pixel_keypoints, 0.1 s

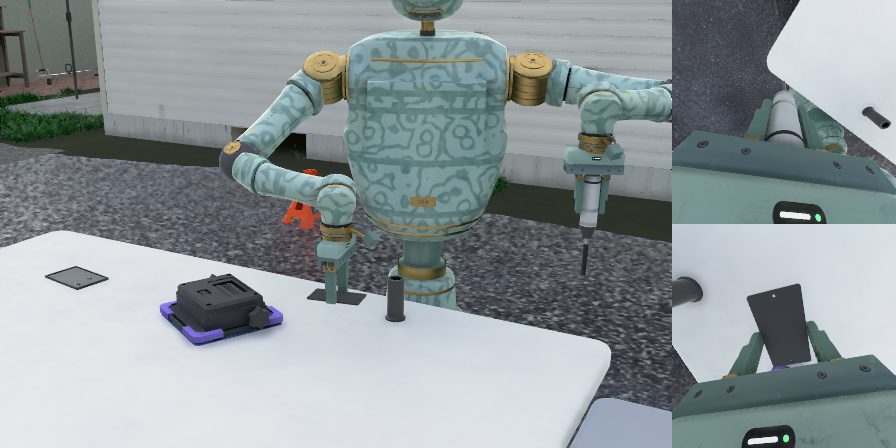R 2 144 1664, 0 96 29, -34 27 -90, 61. L 521 -35 1617, 1 96 29, -99 -3 11, 34. Base. Camera 742, -1 -96 -29

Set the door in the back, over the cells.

R478513516486584513470601519 L756387500746473499756473501 B500500500
